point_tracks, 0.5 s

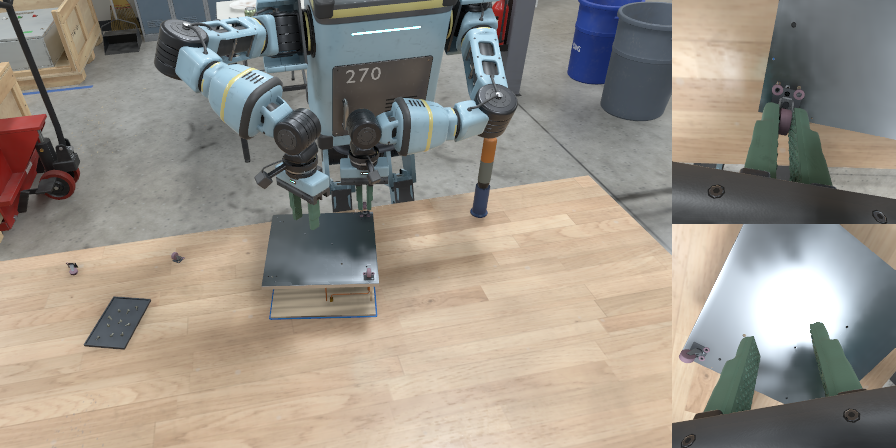R -64 -12 1137, 4 78 62, -72 -41 56, 42. L 71 -49 1311, 5 78 62, -100 3 3, 10. Base. Camera 927, -4 -78 -62
0: (300.2, 169.8, 1.062)
1: (314.9, 223.2, 1.119)
2: (295.0, 211.5, 1.154)
10: (363.1, 161.6, 1.237)
11: (357.6, 203.4, 1.312)
12: (369.8, 203.0, 1.311)
base: (0.000, 0.000, 0.000)

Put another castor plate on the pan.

0: (300.4, 169.9, 1.061)
1: (315.1, 223.3, 1.119)
2: (295.2, 211.7, 1.153)
10: (363.3, 162.3, 1.237)
11: (359.8, 204.0, 1.311)
12: (367.9, 203.7, 1.311)
